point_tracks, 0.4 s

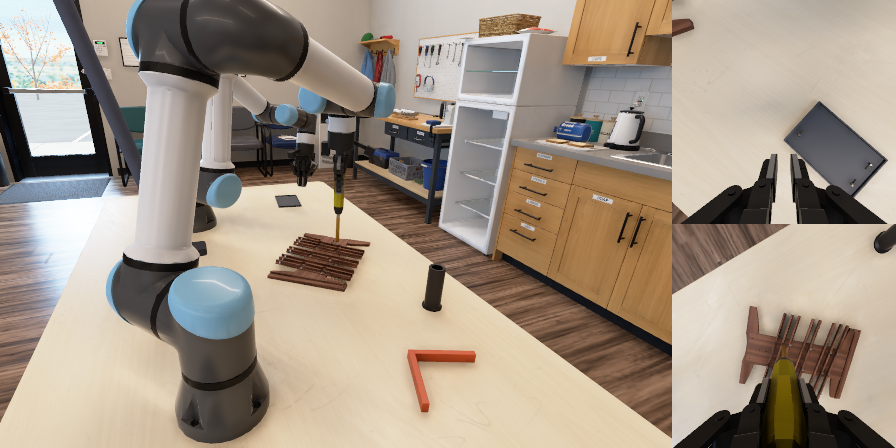R 10 -116 1083, -3 93 37, -9 36 -93, 29. L -140 -180 1553, -10 99 12, -84 -15 52, 14. Camera 521, 3 -93 -37
0: (340.0, 140.8, 1.039)
1: (339.3, 180.7, 1.105)
2: (337.9, 185.2, 1.060)
10: (303.8, 150.2, 1.538)
11: (297.9, 179.2, 1.561)
12: (304.5, 179.9, 1.544)

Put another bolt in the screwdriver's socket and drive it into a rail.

0: (340.0, 140.5, 1.038)
1: (339.2, 180.8, 1.100)
2: (338.1, 184.3, 1.064)
10: (295.3, 145.5, 1.568)
11: (292.1, 173.3, 1.617)
12: (298.0, 174.5, 1.598)
